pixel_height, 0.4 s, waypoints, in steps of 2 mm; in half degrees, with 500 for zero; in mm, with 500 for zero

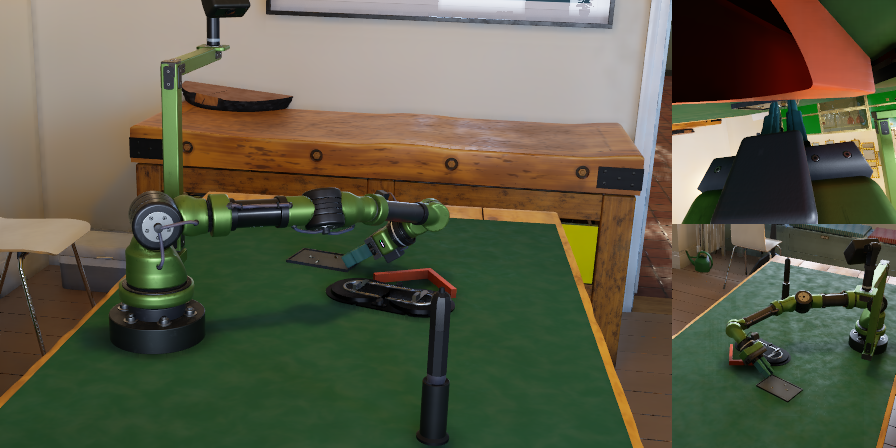R 52 664 1969, -75 57 33, -40 0 -92, 12. Camera 1449, 1 29 96, 100 -3 0

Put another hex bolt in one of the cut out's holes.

R350258392500500500488
